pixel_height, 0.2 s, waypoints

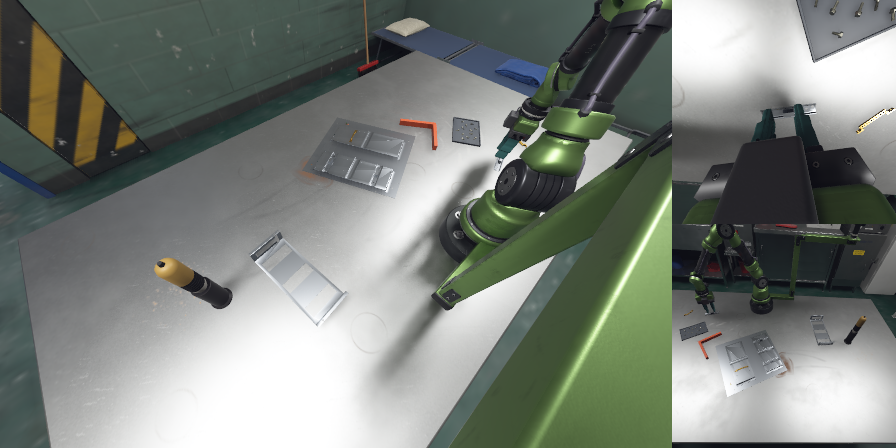R 531 485 575, -1 100 0, 49 0 87, 30. Camera 531, 0 85 52, 100 0 0

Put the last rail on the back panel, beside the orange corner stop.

R503153034500504499500
